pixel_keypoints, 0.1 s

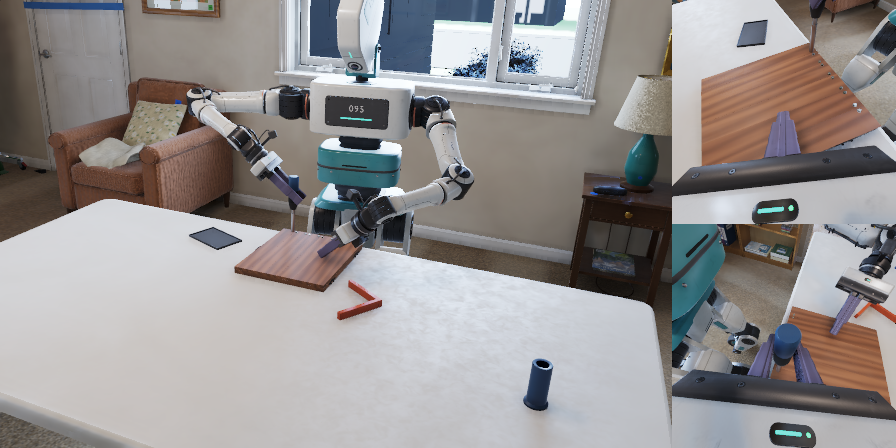R -114 -81 1881, 71 70 10, -22 35 -91, 31. L -37 82 1750, -61 46 65, 59 -28 76, 0. Base. Camera 767, 3 -93 -37

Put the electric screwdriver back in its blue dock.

R435410496464448493461454501 L512514501488541501484544501 B500500500
